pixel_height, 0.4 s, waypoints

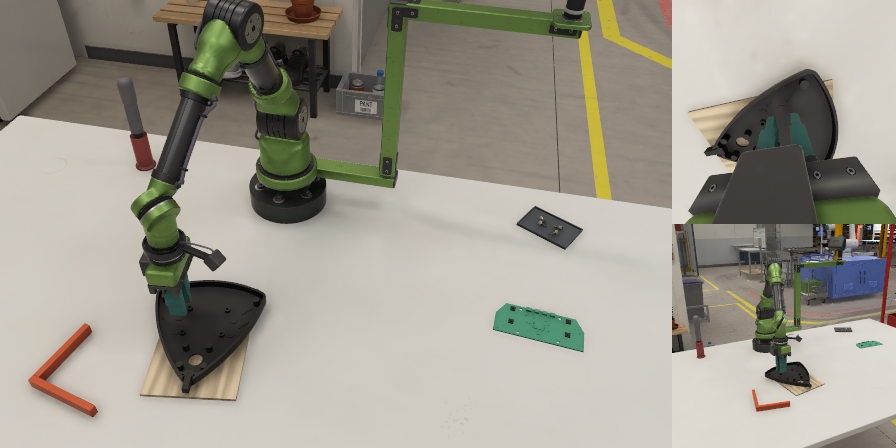R -277 826 712, 0 100 0, 10 0 99, 20. Camera 878, 0 67 74, 100 0 0

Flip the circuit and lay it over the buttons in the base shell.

R227294074499500499513
